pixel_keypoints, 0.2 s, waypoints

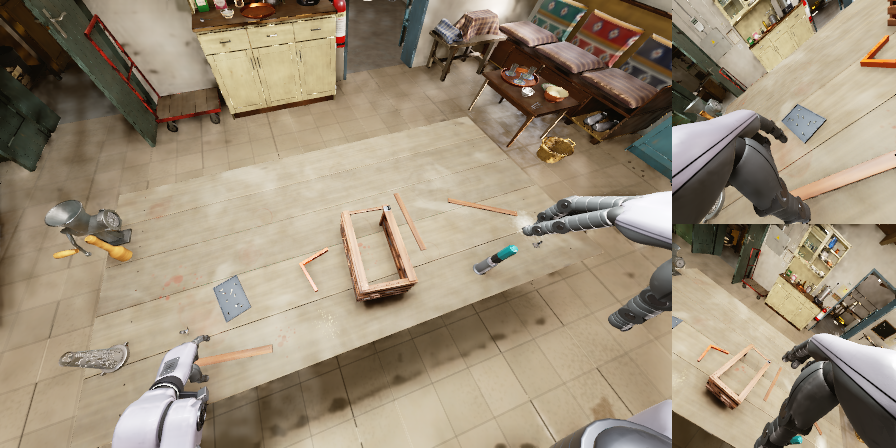R 279 51 259, 0 50 87, -31 -82 47, 96, tips 15 -12 123, 26 105 124, 5 106 125, -16 106 122, -40 102 103. L -372 378 631, 0 51 86, 34 81 -48, 57, tips 15 3 124, 25 -95 126, 5 -43 74, -11 -40 66, -27 -38 59. Base. Head -18 60. Camera 879, 0 -50 -86

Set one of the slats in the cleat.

R880480500 L345699519371716522369681511t500489494i499510494m500500500r500501501l500500500
